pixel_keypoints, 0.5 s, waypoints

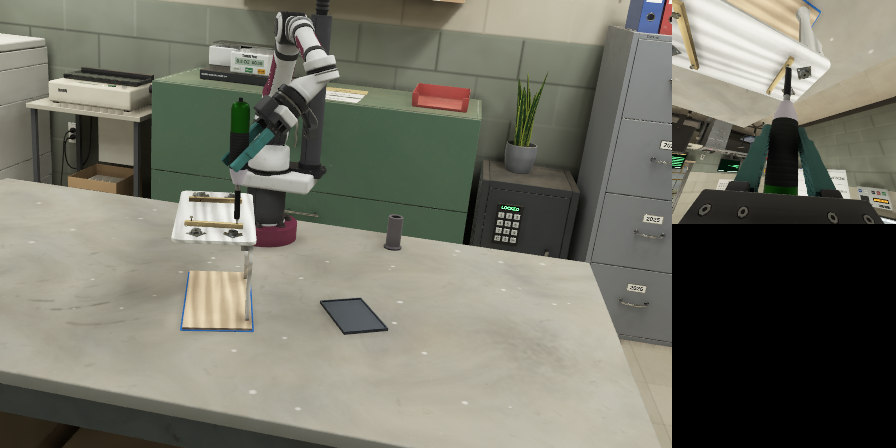R -192 -116 1371, -68 73 -12, 49 32 -81, 36. Camera 669, 9 -94 -32

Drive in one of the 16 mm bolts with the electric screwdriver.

R442333499395398489399402510
